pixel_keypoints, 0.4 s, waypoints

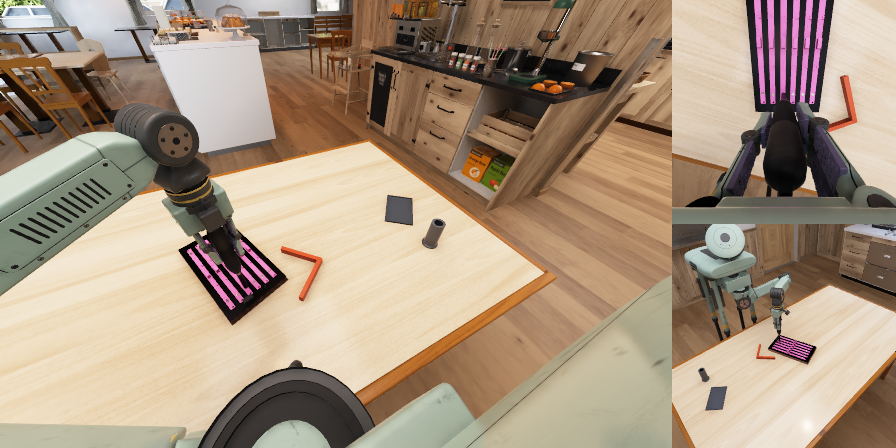R -232 55 470, 0 70 72, 68 -53 51, 31. Base. Head -26 45. Camera 550, 0 -71 -71

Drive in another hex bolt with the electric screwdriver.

R364473495384543511393534478
